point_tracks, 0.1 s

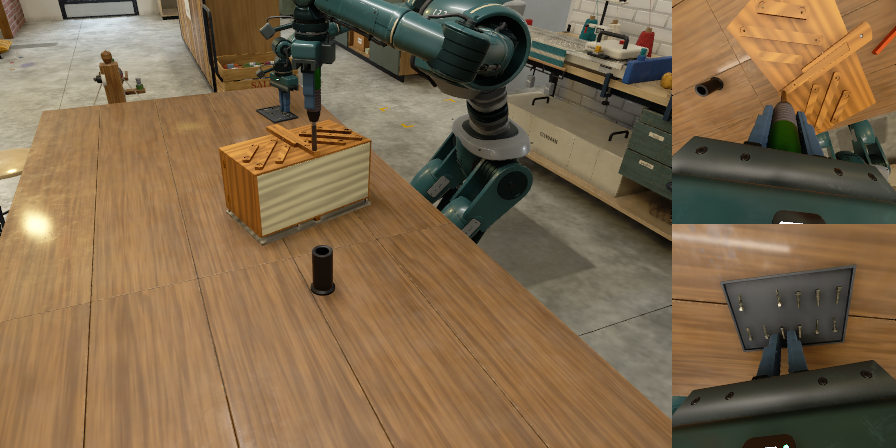R -182 -416 1772, -1 85 53, -64 -41 65, 11. L -48 -254 1011, 0 85 53, 24 -51 82, 31. Base. Camera 1373, 0 -85 -53
0: (282.5, 73.4, 1.708)
1: (286.7, 108.2, 1.762)
2: (281.8, 106.0, 1.782)
10: (310.2, 37.3, 0.947)
11: (314.9, 94.9, 1.032)
12: (308.0, 102.6, 0.990)
base: (0.000, 0.000, 0.000)

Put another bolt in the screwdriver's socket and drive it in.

0: (282.3, 74.9, 1.711)
1: (286.4, 109.7, 1.764)
2: (281.6, 107.4, 1.784)
10: (309.8, 41.1, 0.950)
11: (312.5, 100.5, 1.023)
12: (309.6, 103.7, 1.005)
